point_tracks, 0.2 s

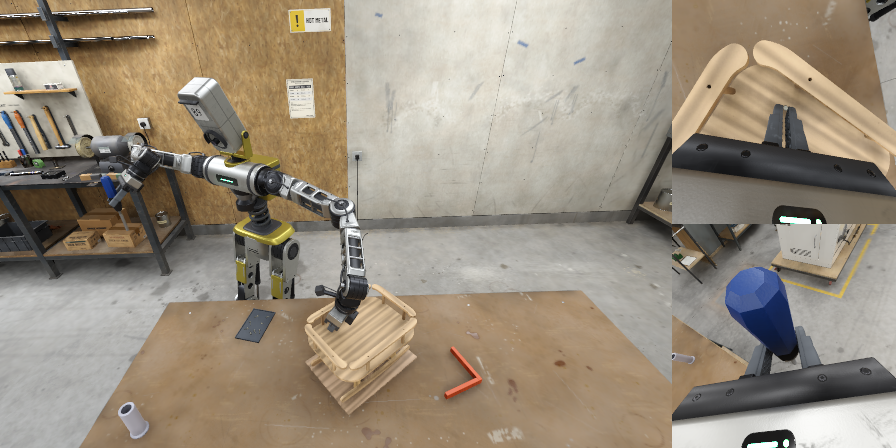R -838 -85 1201, -60 80 -11, -63 -38 68, 32. L -11 319 999, -30 71 64, 50 -46 74, 6. Base. Camera 944, -4 -86 -51
0: (132.9, 175.4, 1.214)
1: (112.8, 202.6, 1.183)
2: (110.7, 198.1, 1.219)
10: (343.9, 304.4, 0.922)
11: (333.7, 322.3, 1.009)
12: (329.5, 328.1, 0.990)
base: (0.000, 0.000, 0.000)

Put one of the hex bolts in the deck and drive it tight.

0: (133.0, 175.2, 1.214)
1: (112.6, 201.9, 1.186)
2: (111.0, 198.2, 1.215)
10: (343.9, 304.4, 0.923)
11: (333.3, 323.0, 1.007)
12: (330.0, 327.5, 0.992)
